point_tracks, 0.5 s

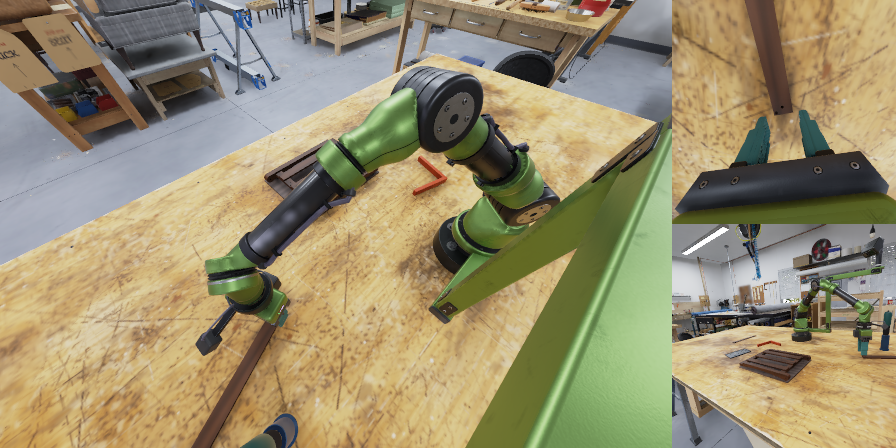R -137 190 476, 0 57 82, -91 -34 24, 42. Camera 536, 0 -57 -82
0: (253.9, 294.6, 0.378)
1: (283.2, 318.7, 0.469)
2: (258.5, 306.1, 0.483)

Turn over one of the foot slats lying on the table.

0: (255.1, 297.7, 0.387)
1: (283.8, 320.6, 0.478)
2: (259.4, 308.4, 0.493)
